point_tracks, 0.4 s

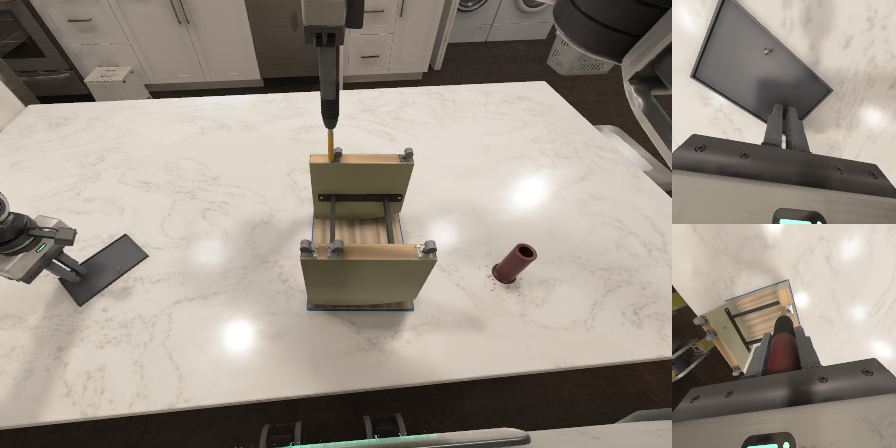R -10 -212 428, 0 60 80, 7 -80 60, 30. L -535 101 580, 1 60 80, -22 78 -58, 7. Base. Head -4 53. Camera 1307, 0 -60 -80
0: (326.5, -19.5, 0.332)
1: (326.9, 91.1, 0.413)
2: (329.8, 74.7, 0.443)
10: (21.6, 240.0, 0.484)
11: (68.8, 278.1, 0.573)
12: (78.7, 266.7, 0.588)
base: (0.000, 0.000, 0.000)
head: (-0.069, 0.923)

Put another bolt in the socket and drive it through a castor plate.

0: (326.6, -15.5, 0.336)
1: (327.3, 91.6, 0.420)
2: (329.6, 78.5, 0.444)
10: (27.4, 244.4, 0.488)
11: (73.2, 281.9, 0.576)
12: (83.2, 270.0, 0.592)
head: (-0.069, 0.922)
